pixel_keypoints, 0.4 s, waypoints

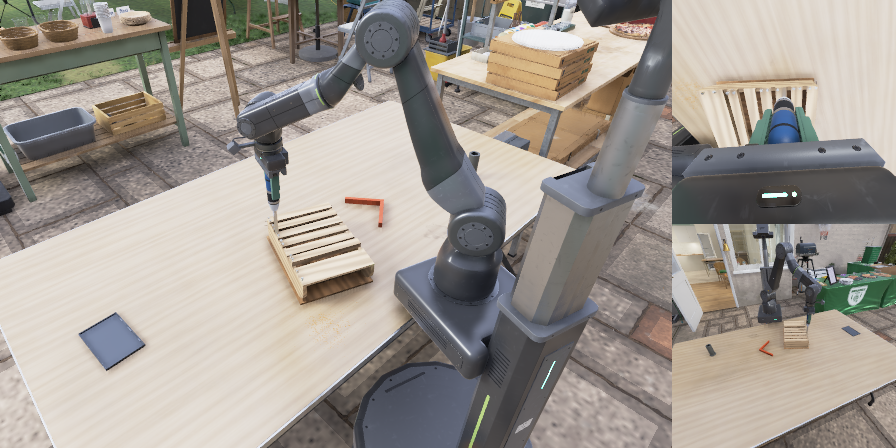R -167 -88 1200, 0 80 60, -44 -54 71, 32. Base. Camera 1645, 0 -79 -61

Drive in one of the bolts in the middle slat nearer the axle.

R433391503438455512435449493
